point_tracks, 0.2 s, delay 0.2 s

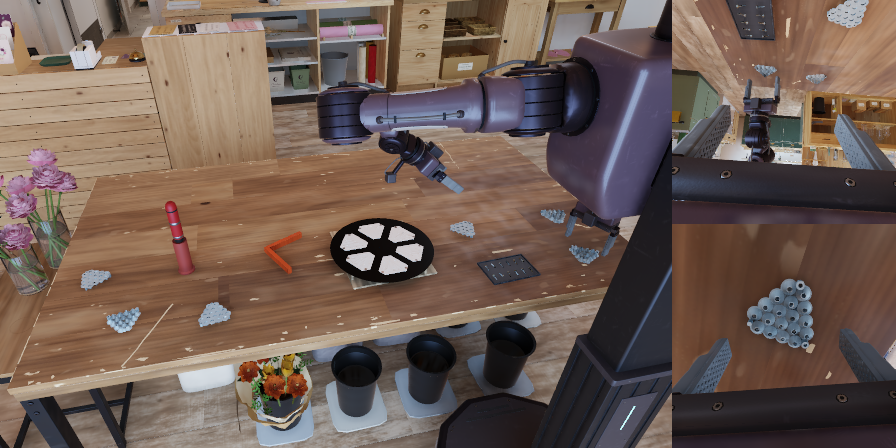R 737 52 1359, 0 82 57, 57 47 -68, 104. L 297 -120 1213, 76 43 49, -20 -56 80, 100. Base. Camera 1644, -1 -82 -58
0: (598.9, 206.3, 1.290)
1: (566.6, 230.4, 1.401)
2: (606.0, 251.3, 1.317)
10: (417.6, 154.2, 1.154)
11: (439.5, 166.5, 1.261)
12: (457.7, 188.6, 1.164)
base: (0.000, 0.000, 0.000)

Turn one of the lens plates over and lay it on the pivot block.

0: (600.5, 208.6, 1.290)
1: (574.3, 231.9, 1.403)
2: (601.0, 254.3, 1.315)
10: (417.6, 154.2, 1.154)
11: (439.6, 166.5, 1.261)
12: (457.7, 188.6, 1.164)
base: (0.000, 0.000, -0.001)
